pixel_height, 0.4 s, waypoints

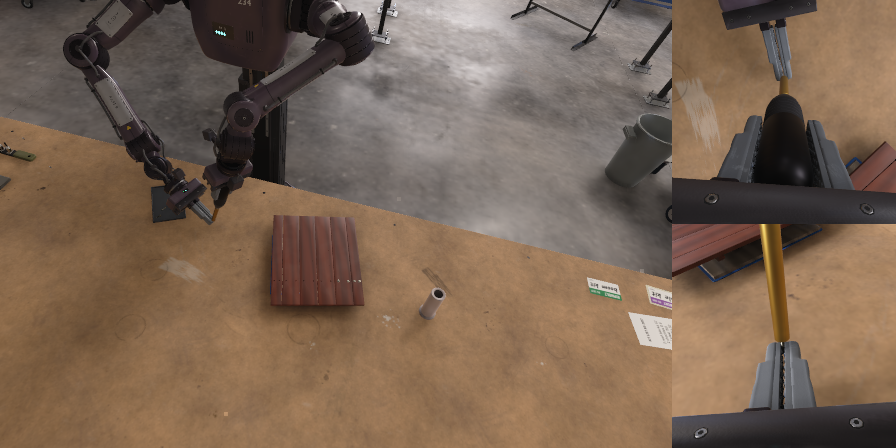R -255 996 796, 75 47 -47, -53 0 -85, 2. L -201 833 763, -26 95 16, 73 9 67, 33. Base. Camera 1038, 10 77 63, 99 -12 0

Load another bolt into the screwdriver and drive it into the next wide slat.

R209219042499500500511 L221191206500500500467 B500500500
